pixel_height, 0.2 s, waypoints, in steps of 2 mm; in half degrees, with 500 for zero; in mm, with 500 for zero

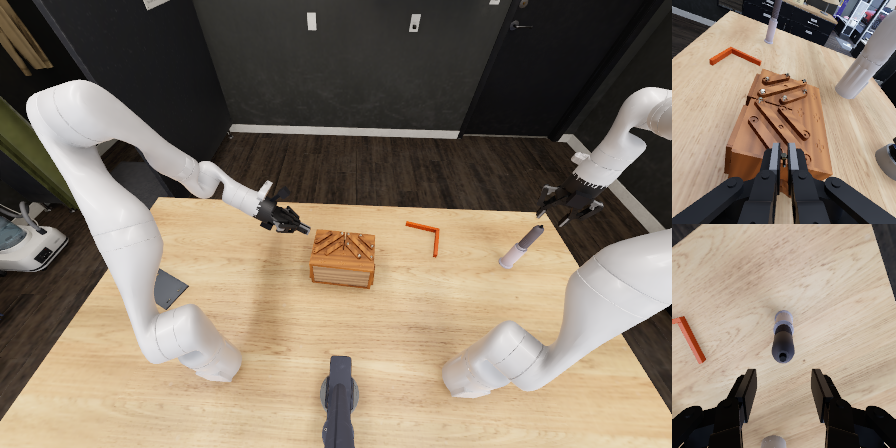R 626 552 488, 0 100 0, 84 0 -55, 50. L -106 626 503, 87 46 -20, -4 -33 -94, 6. Camera 1581, 0 77 64, 100 0 0

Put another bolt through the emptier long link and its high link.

L311228478518510490499
